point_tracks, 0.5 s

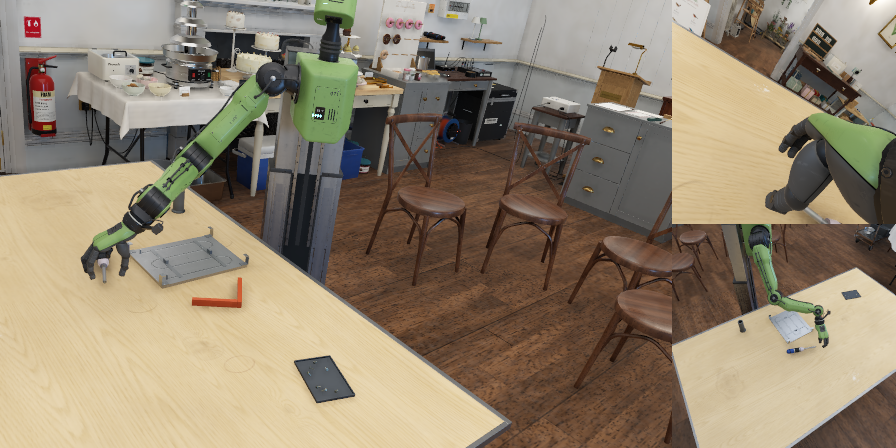R -597 126 1555, -21 90 38, -88 0 -48, 57, tips 15 11 125, 24 83 126, 6 83 125, -10 40 66. Base. Camera 1657, 15 -90 -40
0: (109.1, 230.1, 1.509)
1: (121.7, 270.7, 1.573)
2: (90.2, 271.8, 1.536)
3: (0.015, 0.011, 0.125)
4: (0.024, 0.083, 0.126)
5: (0.006, 0.083, 0.125)
6: (-0.010, 0.040, 0.066)
base: (0.000, 0.000, 0.000)

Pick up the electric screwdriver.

0: (104.4, 224.6, 1.529)
1: (116.1, 265.6, 1.591)
2: (84.7, 265.2, 1.556)
5: (0.006, 0.083, 0.126)
base: (-0.097, 0.005, -0.099)
